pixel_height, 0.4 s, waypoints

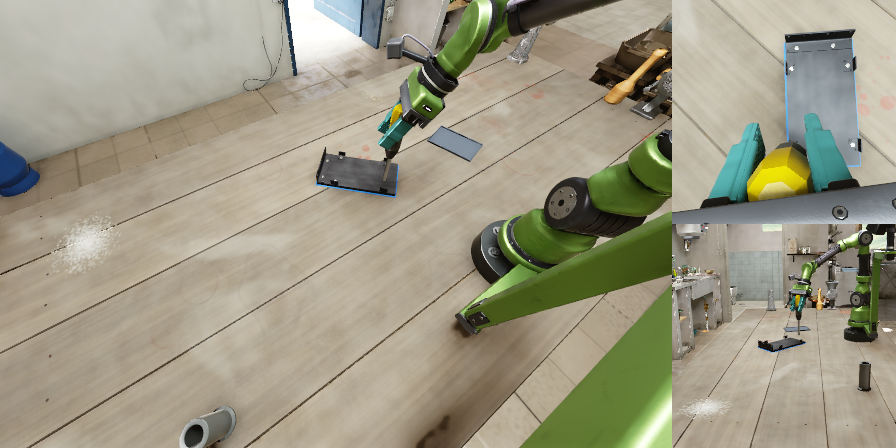R 108 341 431, -48 88 3, 7 0 100, 36. Camera 531, 0 85 52, 100 0 0

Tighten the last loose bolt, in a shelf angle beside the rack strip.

R347126195500504500490
